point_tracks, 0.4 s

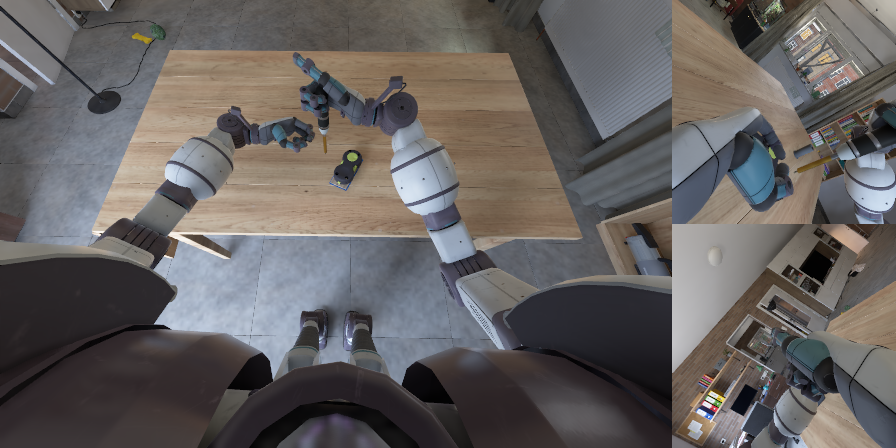R -96 -266 520, -85 47 -23, -52 -80 29, 0, tips 86 116 98, 32 46 79, 7 44 72. L -88 -263 738, 81 58 -12, -56 69 -46, 0, tips 24 -44 133, 27 -73 135, 9 -54 93. Base. Camera 1503, 0 -36 -93
0: (337.4, 91.1, 0.547)
1: (295.5, 111.2, 0.517)
2: (291.4, 105.6, 0.523)
3: (0.086, 0.116, 0.098)
4: (0.032, 0.046, 0.079)
5: (0.007, 0.044, 0.072)
10: (279.9, 124.1, 0.752)
11: (306.4, 144.9, 0.734)
12: (310.1, 141.7, 0.743)
13: (0.024, -0.044, 0.133)
14: (0.027, -0.073, 0.135)
15: (0.009, -0.054, 0.093)
base: (0.000, 0.000, 0.000)

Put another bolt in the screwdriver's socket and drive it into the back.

0: (350.4, 117.7, 0.604)
1: (313.5, 137.4, 0.573)
2: (309.6, 132.1, 0.579)
3: (0.083, 0.118, 0.099)
4: (0.032, 0.048, 0.075)
5: (0.007, 0.048, 0.069)
10: (277.6, 126.0, 0.732)
11: (306.2, 151.1, 0.750)
12: (309.2, 147.5, 0.759)
13: (0.024, -0.044, 0.134)
14: (0.027, -0.073, 0.136)
